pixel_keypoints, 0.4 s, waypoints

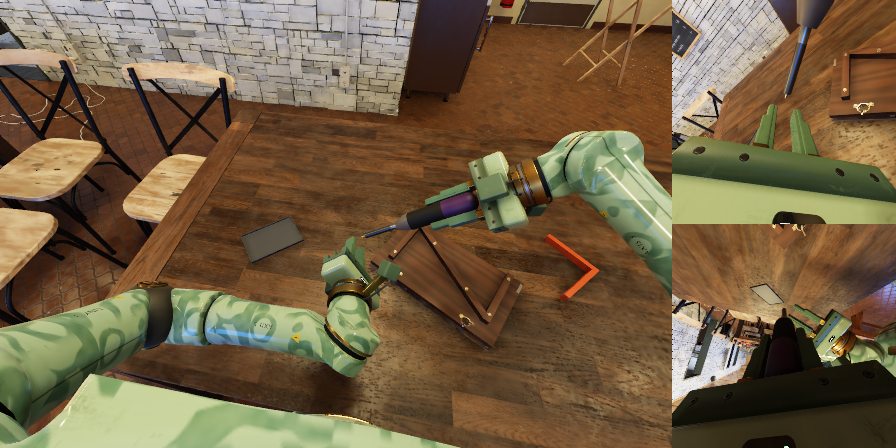R 174 -19 483, -76 29 58, 14 95 -29, 33. L 38 49 556, 12 -52 85, 57 73 37, 20. Base. Camera 1396, 0 -61 -79

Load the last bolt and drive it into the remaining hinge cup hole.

R677443499596465496601499503 L514602494523547495513526495 B500500500
